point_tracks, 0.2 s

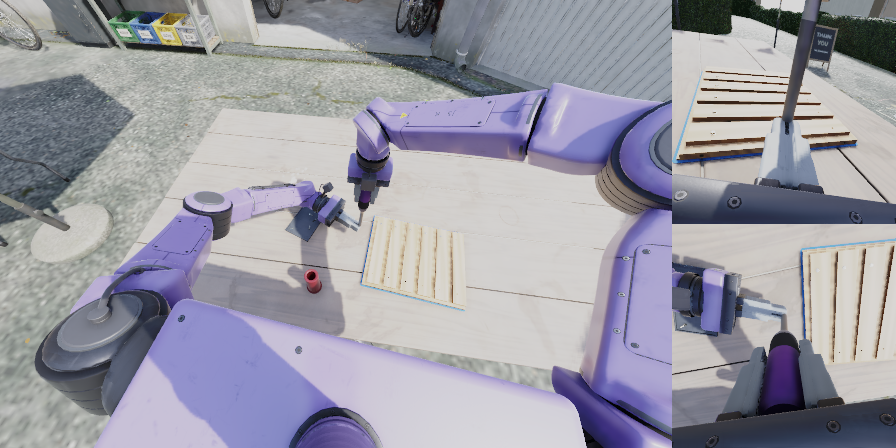R 76 -72 589, 0 51 86, 99 13 -8, 30. L 67 7 731, 83 53 -17, -55 72 -42, 2. Base. Camera 1467, 0 -50 -86
0: (370.0, 161.6, 0.485)
1: (354.3, 194.5, 0.591)
2: (373.5, 196.8, 0.587)
10: (325.3, 206.0, 0.751)
11: (353.9, 227.5, 0.726)
12: (357.2, 222.7, 0.735)
base: (0.000, 0.000, 0.000)

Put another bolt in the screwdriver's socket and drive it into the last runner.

0: (370.2, 161.4, 0.484)
1: (356.2, 194.5, 0.589)
2: (371.7, 196.4, 0.585)
10: (325.3, 206.0, 0.750)
11: (354.1, 227.2, 0.725)
12: (357.2, 222.7, 0.733)
